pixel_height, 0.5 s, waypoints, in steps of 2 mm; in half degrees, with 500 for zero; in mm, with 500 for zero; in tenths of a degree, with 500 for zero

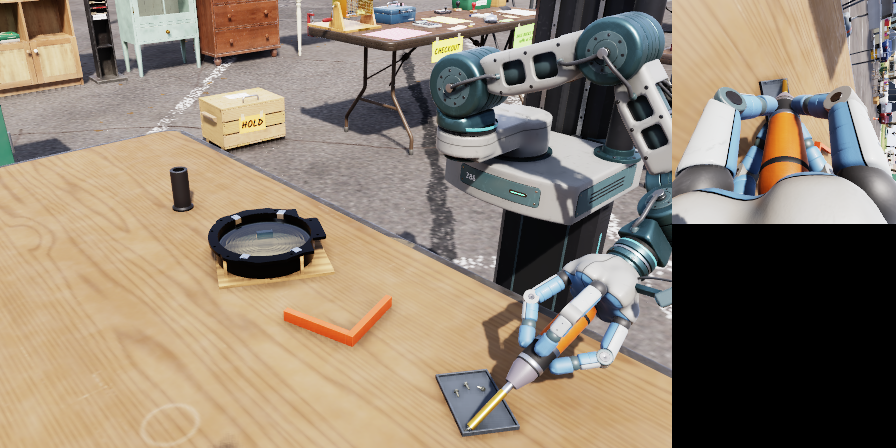R 276 511 645, -72 54 -43, -65 -33 68, 28, tips 0 -23 157, 25 0 156, 0 23 157, -23 0 157. Base. Camera 1354, 0 45 89, 100 0 0

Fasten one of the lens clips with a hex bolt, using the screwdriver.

R545347423514489508485t499521490i460506470m495455466r544506467 B500500500
